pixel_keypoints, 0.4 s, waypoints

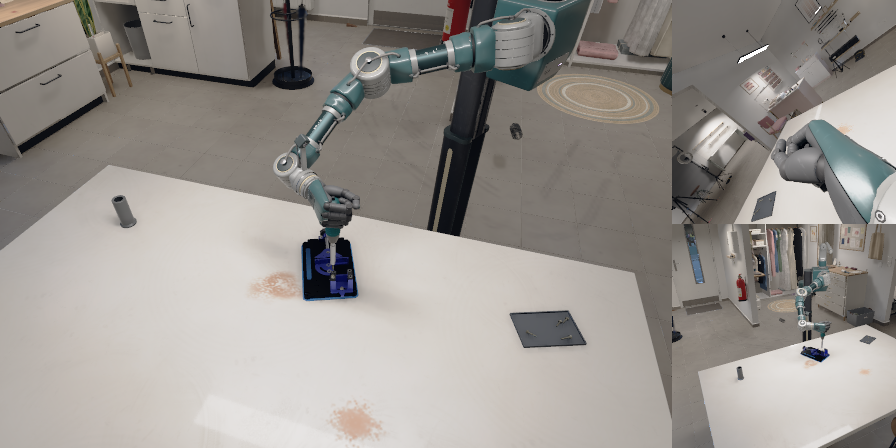R 60 -31 951, 97 22 -9, -21 63 -75, 0, tips 35 66 102, 20 39 66, 5 35 69, -9 29 67, -21 28 66. Base. Camera 886, 0 -75 -66

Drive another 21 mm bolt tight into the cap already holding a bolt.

R474461502527475503526484503t499501498i500505491m499508486r498514486l500510478 B500500500
